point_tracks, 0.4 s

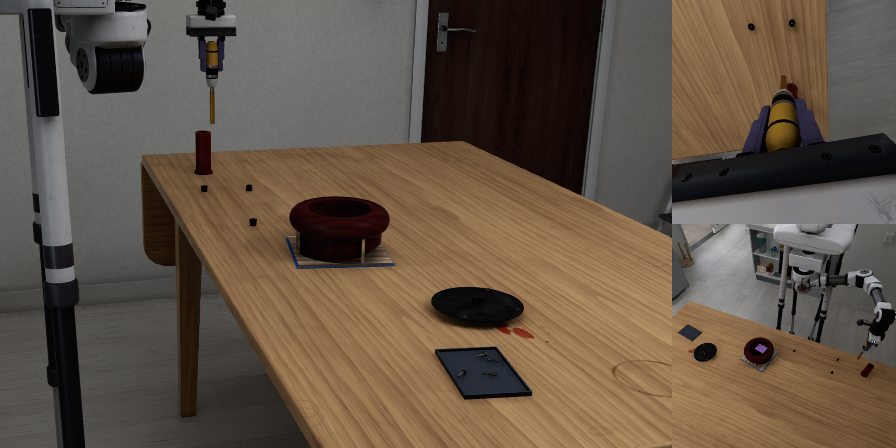R -299 -379 2251, -3 95 30, -94 8 -35, 29. Base. Camera 1347, 3 -96 -29
0: (210.1, 14.3, 2.215)
1: (220.6, 65.0, 2.260)
2: (200.5, 65.5, 2.243)
base: (0.000, 0.000, 0.000)

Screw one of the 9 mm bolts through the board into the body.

0: (210.3, 14.1, 2.215)
1: (218.3, 64.9, 2.257)
2: (203.2, 65.2, 2.245)
base: (0.004, -0.063, 0.000)
